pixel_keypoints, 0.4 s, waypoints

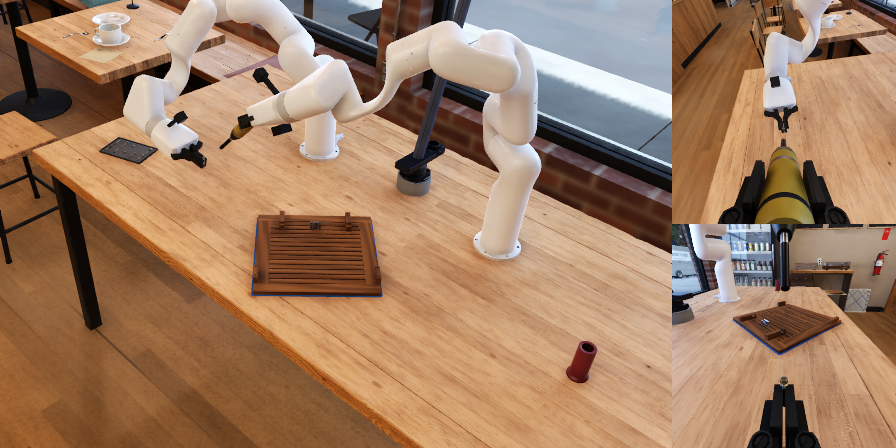R -385 -182 1922, 76 57 -31, -61 45 -65, 2. L -208 -258 1704, -67 8 74, 69 -30 66, 33. Camera 1137, 6 -80 -60

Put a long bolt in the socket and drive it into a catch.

R335358491365395493361399496 L445328500419342493412344506
